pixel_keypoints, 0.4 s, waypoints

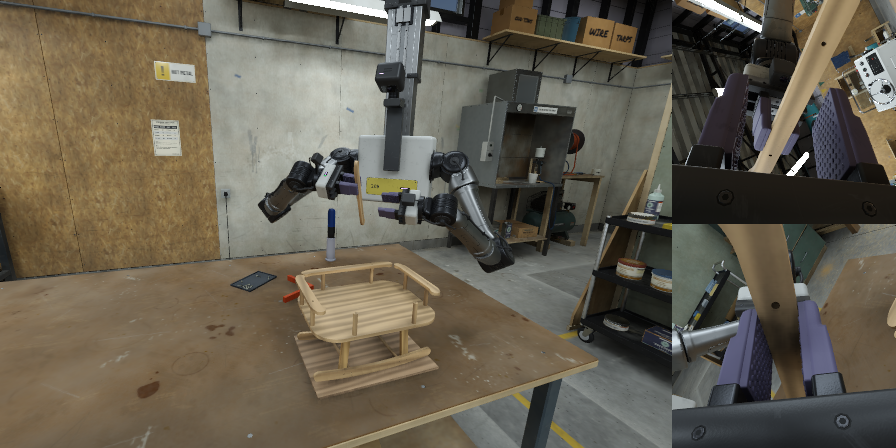R 55 -110 901, 93 18 -31, -34 76 -56, 21. L 147 -59 963, -94 -11 33, -26 85 -46, 45. Base. Camera 519, 3 -97 -25

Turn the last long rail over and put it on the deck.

R485433499524432492522444501 L588475500546483500550457500 B500500500
